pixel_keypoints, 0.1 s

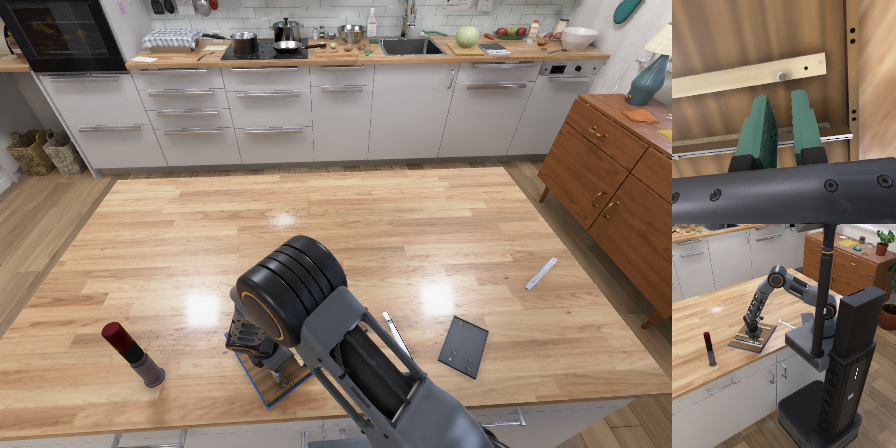R -129 320 803, 26 55 79, 62 53 -57, 16. Base. Camera 829, 0 -73 -68

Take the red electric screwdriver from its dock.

R415661466430665484446702454 B500500500
